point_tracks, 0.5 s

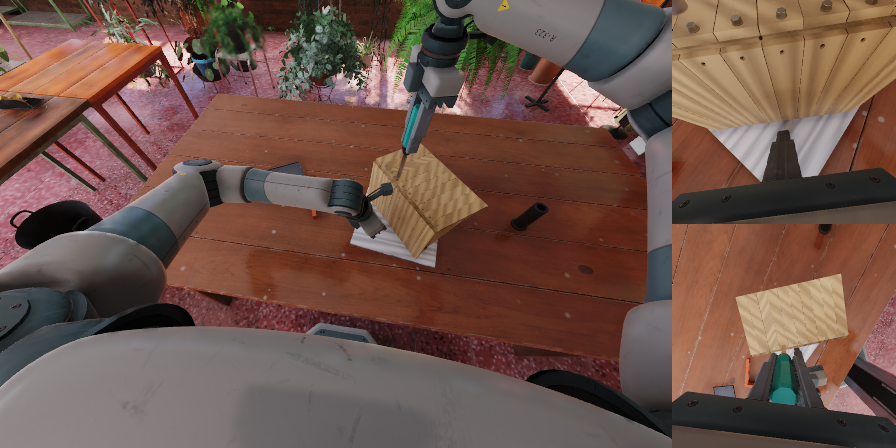R 171 -188 516, 0 53 85, 12 84 -52, 28. L 141 9 718, 46 26 85, 46 75 -48, 0. Base. Camera 636, 0 -53 -85
0: (427.1, 87.1, 0.414)
1: (406.1, 134.8, 0.529)
2: (412.1, 148.3, 0.504)
10: (366.2, 214.9, 0.616)
11: (380.7, 228.1, 0.713)
12: (377.3, 223.4, 0.723)
base: (0.000, 0.000, 0.000)

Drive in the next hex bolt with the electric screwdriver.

0: (418.1, 79.7, 0.426)
1: (401.0, 131.6, 0.533)
2: (403.3, 137.0, 0.523)
10: (365.7, 216.6, 0.625)
11: (379.7, 229.8, 0.722)
12: (376.3, 225.1, 0.732)
